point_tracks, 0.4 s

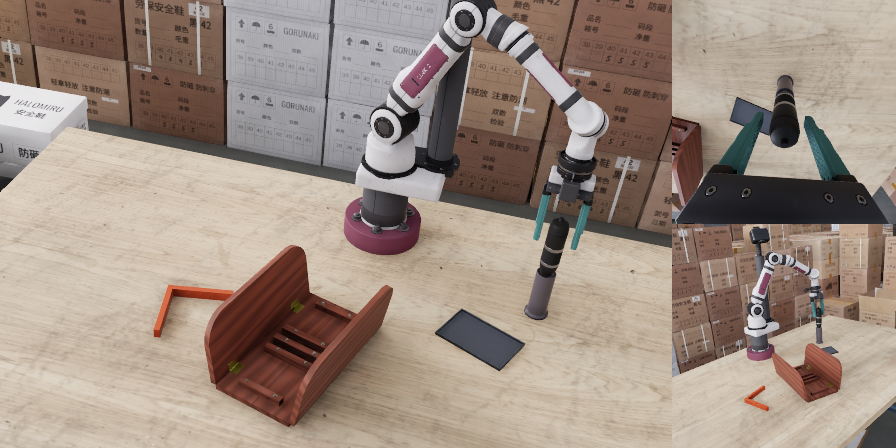R 421 27 1710, -12 87 49, 94 25 -22, 60. Camera 1195, 7 -80 -59
0: (570.4, 181.2, 1.652)
1: (534.4, 231.8, 1.719)
2: (576.1, 242.2, 1.701)

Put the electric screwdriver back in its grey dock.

0: (578.0, 154.6, 1.617)
1: (540.7, 207.2, 1.684)
2: (583.4, 217.7, 1.667)
